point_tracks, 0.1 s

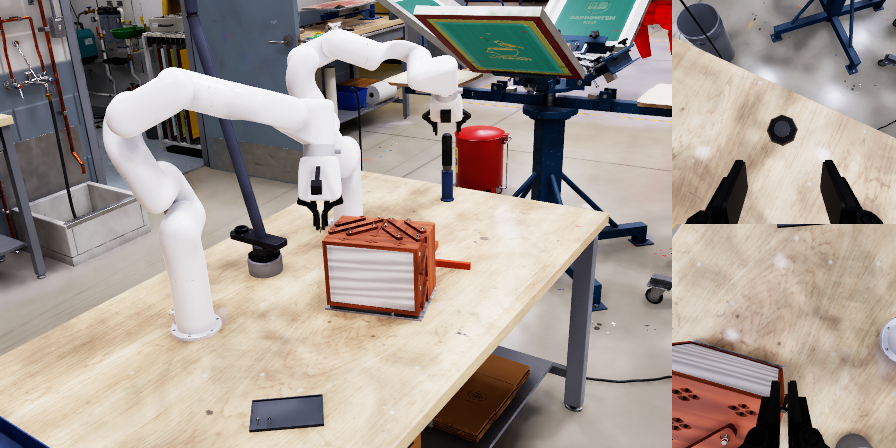R -37 -11 1682, 2 99 11, -100 1 6, 6. L 364 -314 2313, 15 60 79, 98 1 -19, 62. Camera 907, -7 -92 -39
0: (318.6, 167.9, 1.669)
1: (325.0, 218.3, 1.681)
2: (314.2, 218.5, 1.683)
10: (445.0, 100.5, 2.219)
11: (458.7, 127.2, 2.305)
12: (433.3, 127.5, 2.321)

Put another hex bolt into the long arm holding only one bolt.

0: (326.3, 159.9, 1.697)
1: (331.4, 208.7, 1.724)
2: (323.2, 208.8, 1.725)
10: (445.1, 100.5, 2.219)
11: (458.7, 127.2, 2.305)
12: (433.3, 127.5, 2.321)
